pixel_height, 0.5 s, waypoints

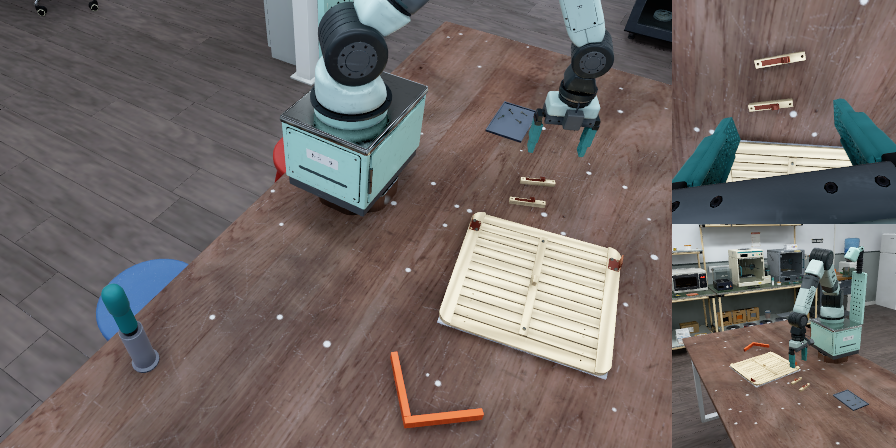R 471 759 934, 0 100 1, 99 0 -13, 94. Camera 903, 0 73 68, 100 0 0

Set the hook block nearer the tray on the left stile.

R542165056500502499500
